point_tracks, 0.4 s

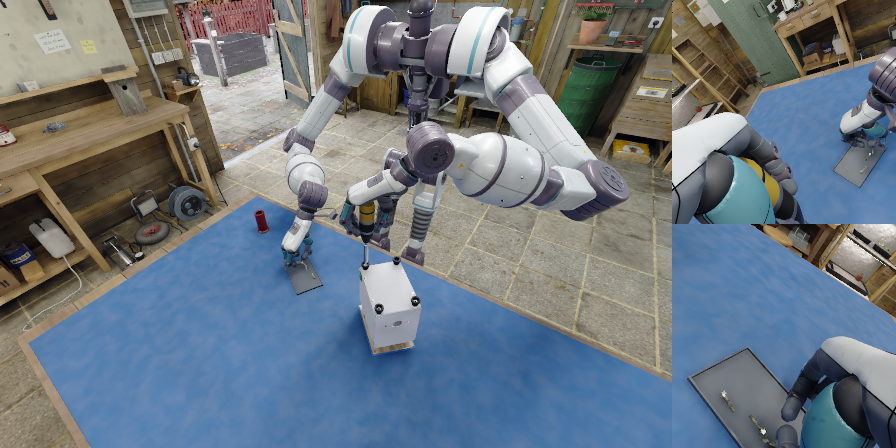R -126 134 1126, 9 74 66, -71 51 -48, 0, tips 24 45 133, 27 72 135, 9 54 92. L 76 7 783, 2 77 64, 100 -3 -1, 27, tips 22 -32 153, 34 -77 154, 9 -81 154. Base. Camera 843, -5 -77 -64
0: (294.1, 236.4, 1.047)
1: (302.1, 258.7, 1.131)
2: (297.8, 261.8, 1.121)
3: (0.024, 0.045, 0.133)
4: (0.027, 0.072, 0.135)
5: (0.009, 0.054, 0.092)
10: (367.3, 185.4, 0.706)
11: (374.6, 225.7, 0.783)
12: (356.0, 226.1, 0.783)
13: (0.022, -0.032, 0.153)
14: (0.034, -0.077, 0.154)
15: (0.009, -0.081, 0.154)
base: (0.000, 0.000, 0.000)

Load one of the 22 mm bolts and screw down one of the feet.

0: (294.0, 236.3, 1.046)
1: (302.1, 258.5, 1.131)
2: (297.7, 261.8, 1.121)
3: (0.024, 0.045, 0.134)
10: (367.2, 187.2, 0.708)
11: (371.6, 227.3, 0.784)
12: (358.8, 227.6, 0.784)
13: (0.023, -0.064, 0.142)
14: (0.032, -0.065, 0.150)
15: (0.008, -0.063, 0.146)
